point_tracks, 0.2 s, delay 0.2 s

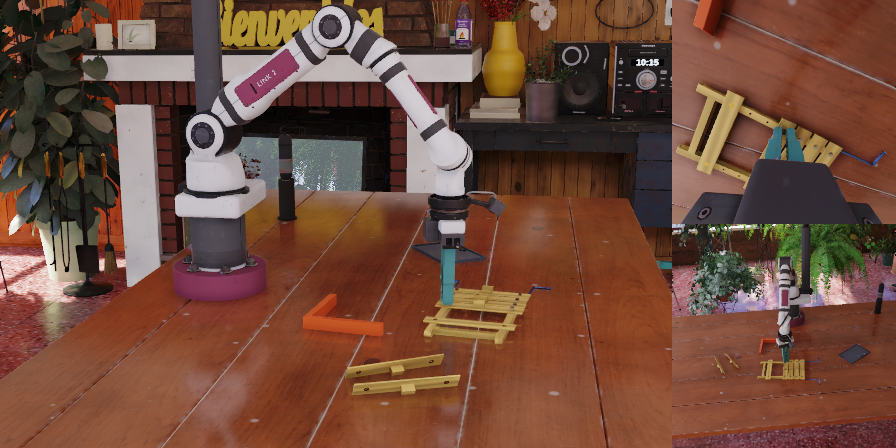R 188 122 1606, 0 97 23, -7 -23 97, 6. Camera 514, -1 -97 -23
0: (447.8, 225.8, 1.579)
1: (447.5, 297.2, 1.594)
2: (444.7, 292.6, 1.619)

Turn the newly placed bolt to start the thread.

0: (447.3, 226.3, 1.580)
1: (442.9, 298.8, 1.588)
2: (448.7, 291.9, 1.626)
